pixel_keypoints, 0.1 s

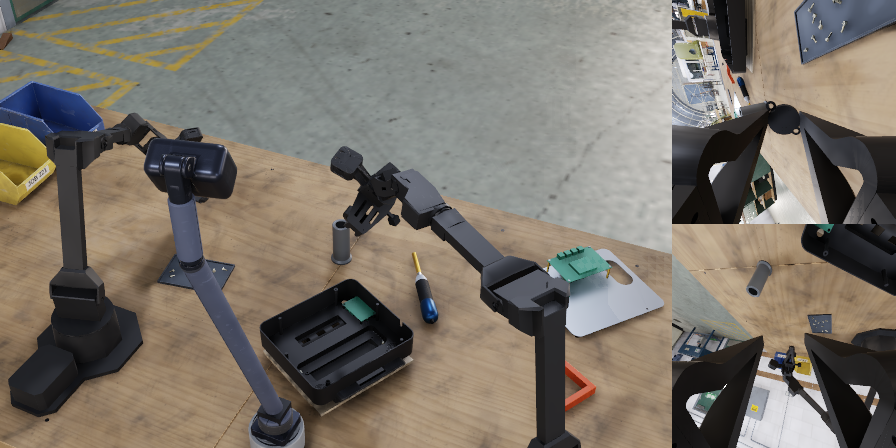R 35 -23 1626, -41 23 88, -54 72 -43, 37. L -305 -66 1923, 70 71 0, -43 42 80, 27. Camera 1282, -2 -78 -63

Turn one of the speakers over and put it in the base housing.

R544458503524466503508498503 L341407493378466485381452488
